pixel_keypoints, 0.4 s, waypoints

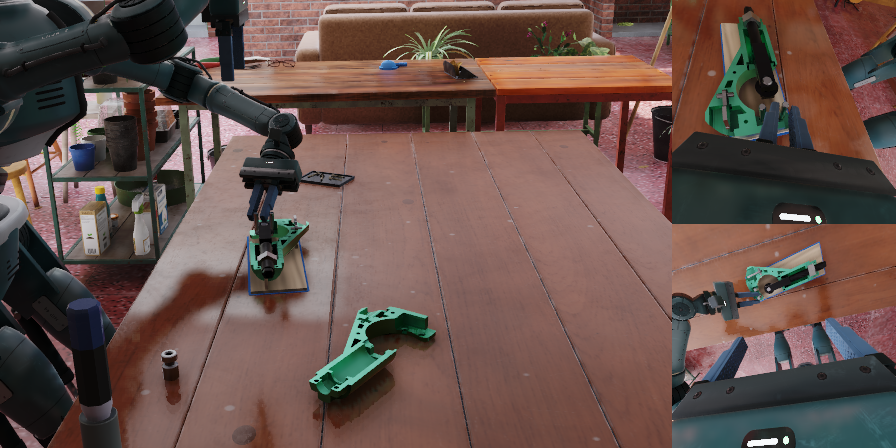R -173 -264 1462, 2 94 34, -4 34 -94, 110. L -149 -20 1657, -22 81 -54, -96 -8 27, 15. Base. Camera 591, -2 -94 -34

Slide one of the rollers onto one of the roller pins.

R391160497403261498389280497 L446359522422427523439428523 B500500500
